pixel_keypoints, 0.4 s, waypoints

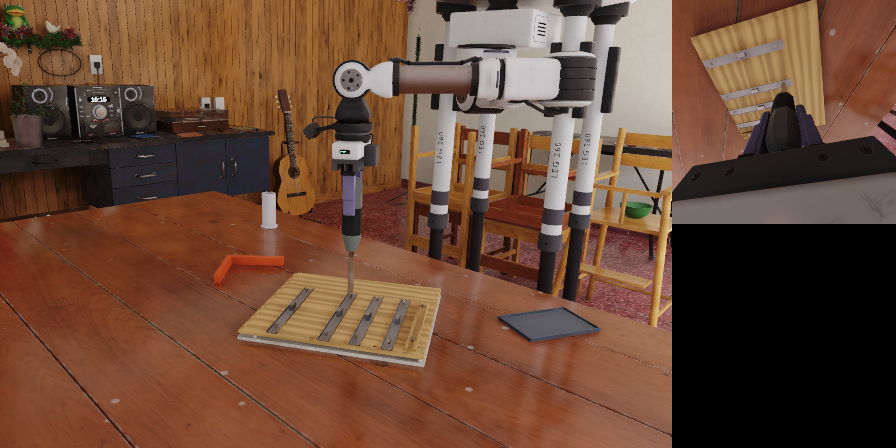R 29 -33 1014, 0 97 26, 27 -25 93, 34. Base. Camera 439, 2 -96 -27

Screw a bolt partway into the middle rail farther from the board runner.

R516376500513475516516471485 B500500500
